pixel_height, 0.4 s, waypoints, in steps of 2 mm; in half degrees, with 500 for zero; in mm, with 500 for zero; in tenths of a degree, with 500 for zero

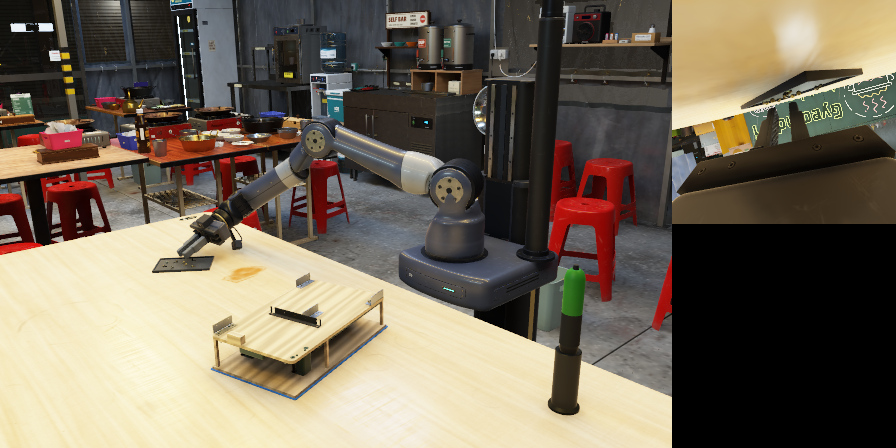R -422 542 1566, -62 41 -67, 74 1 -68, 18. Base. Camera 1332, -1 29 96, 100 3 0

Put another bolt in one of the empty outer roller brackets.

R184252395500500500497 B500500500
